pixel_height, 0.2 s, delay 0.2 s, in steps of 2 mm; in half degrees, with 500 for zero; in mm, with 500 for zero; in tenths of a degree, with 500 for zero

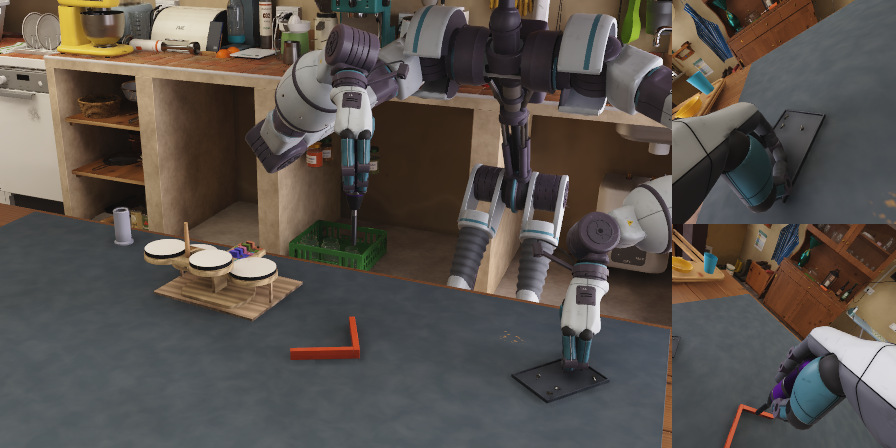R 40 453 1371, 0 100 -3, -11 -3 -99, 25, tips 22 35 153, 33 79 155, 10 82 154. L 436 783 1261, -4 100 -2, 20 3 98, 0, tips 24 -50 133, 28 -66 135, 9 -54 85. Base. Camera 1547, 0 37 93, 100 0 0

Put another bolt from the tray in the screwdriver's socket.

R356179547500500500485t501524492i498492498m499485494 L567363386t500499500i500501500m500500499 B500500500
